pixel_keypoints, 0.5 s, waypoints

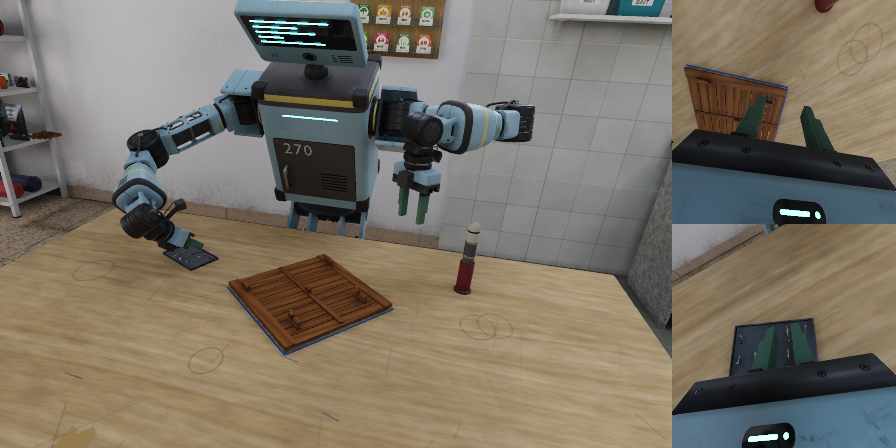R -414 59 1270, 38 32 86, 84 26 -47, 20. L 183 -22 1048, -5 91 40, 58 36 -74, 50. Base. Camera 646, 4 -91 -41

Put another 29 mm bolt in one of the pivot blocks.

R332527514358542511365546515 L580414500583491502565479497 B500500500
